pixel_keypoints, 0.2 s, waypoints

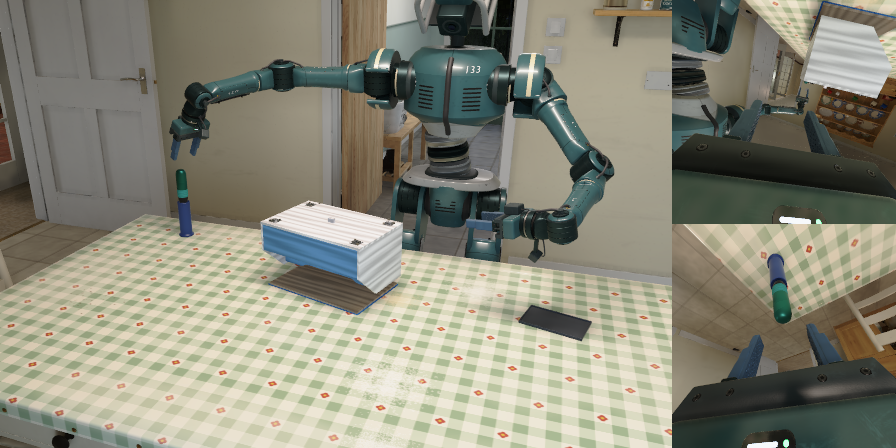R -471 -219 1882, -35 73 59, -64 27 -72, 62. L 349 -10 1481, -71 -8 69, -69 26 -68, 60. Base. Camera 757, 0 -93 -36

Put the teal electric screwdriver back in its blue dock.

R356344499359389499337396499 L686498500632499500649486500 B500500500
